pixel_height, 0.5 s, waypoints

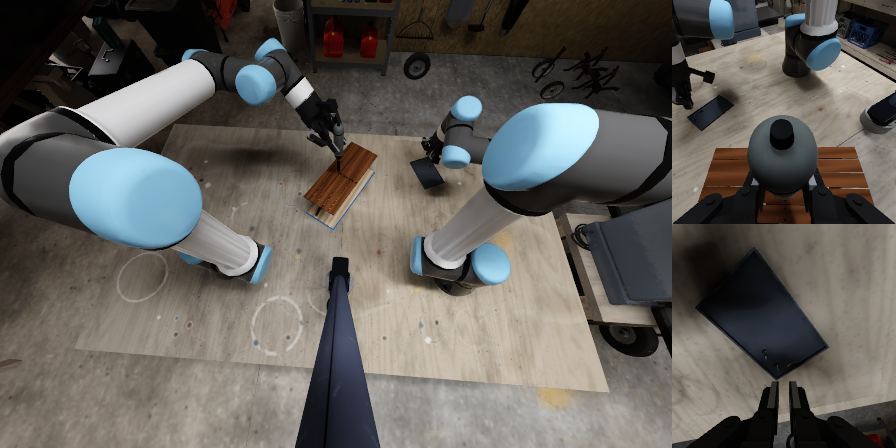R 396 748 620, 6 97 25, -94 -3 33, 10. L 2 556 500, 61 68 -40, -56 2 -83, 31. Camera 839, 0 93 37, 100 0 0

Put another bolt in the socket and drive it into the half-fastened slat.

R433158052512498493500 L336141283500500500479
